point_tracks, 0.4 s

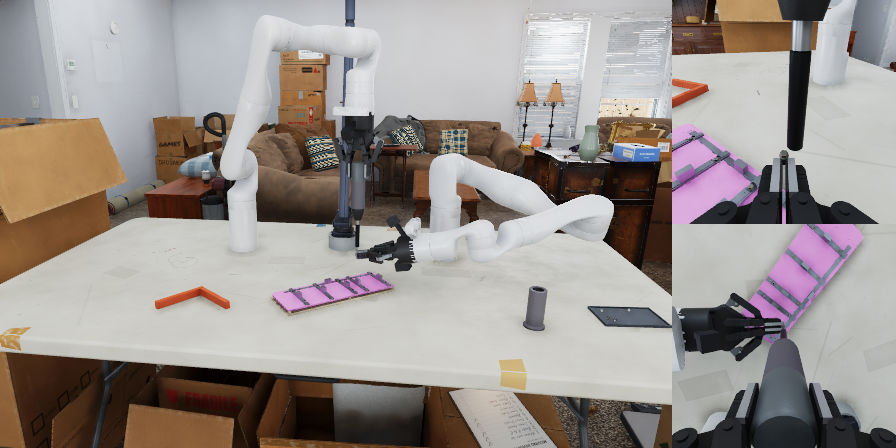R 59 -145 1285, 0 96 28, -92 -11 37, 37. L 79 82 1333, -89 13 43, 39 -27 88, 2. Camera 542, 0 -96 -28
0: (358.3, 121.0, 1.251)
1: (367.8, 168.4, 1.274)
2: (347.3, 166.9, 1.295)
10: (406.3, 248.5, 1.282)
11: (365.3, 251.8, 1.343)
12: (362.6, 254.4, 1.324)

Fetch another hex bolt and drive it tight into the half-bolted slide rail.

0: (358.0, 121.7, 1.246)
1: (360.9, 168.8, 1.276)
2: (353.5, 168.3, 1.283)
10: (406.3, 248.5, 1.282)
11: (365.3, 251.8, 1.343)
12: (362.7, 254.3, 1.324)
